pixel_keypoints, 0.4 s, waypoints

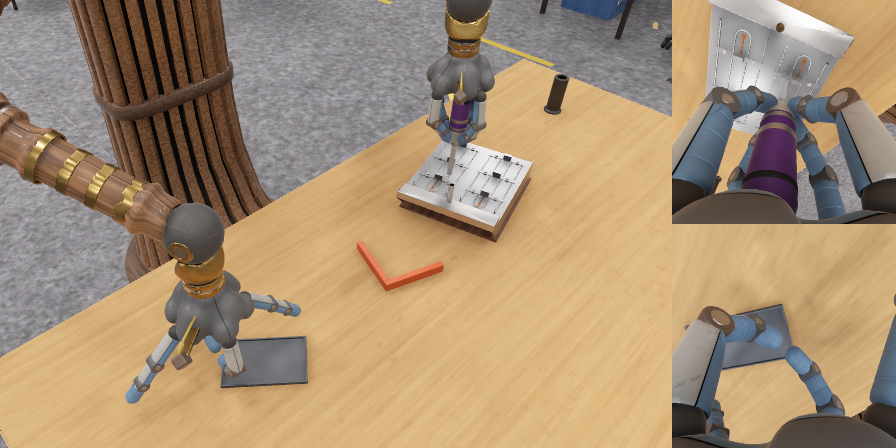R -193 220 962, -1 74 68, -58 -56 60, 13, tips 0 -16 163, 146 0 158, 0 16 163, -146 0 157. L 249 -194 1214, 5 74 67, -82 41 -40, 18, tips 0 19 177, 23 0 177, 1 -18 177, -16 0 178. Base. Camera 1630, 0 -74 -68

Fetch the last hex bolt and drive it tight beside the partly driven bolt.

R374627500390707498379683502t500500500i499500500m500500500r499500499 L622286502613366504620361499t503485491i463500474m508524483r510499494 B500500500
